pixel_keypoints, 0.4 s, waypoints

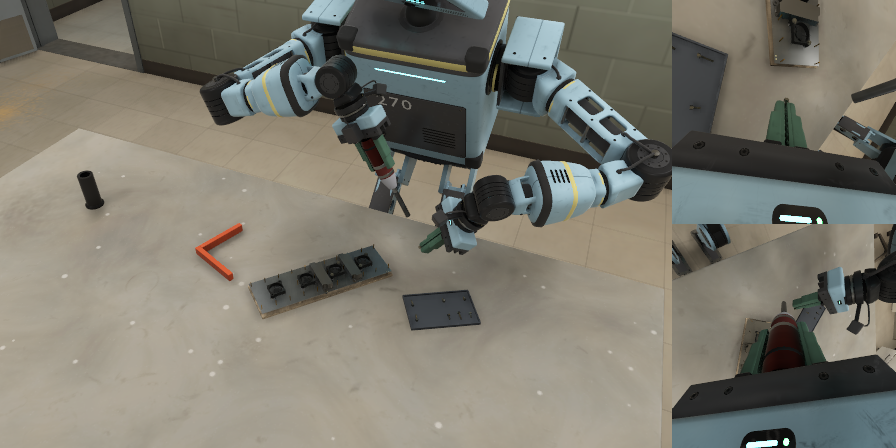R 97 -130 1220, 46 80 39, 70 -6 -71, 36. L 202 50 1261, -52 48 71, -13 -86 49, 2. Base. Camera 921, 0 -77 -64

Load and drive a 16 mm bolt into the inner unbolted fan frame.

R519335500536410497551406502 L632485523589507517588513517 B500500500
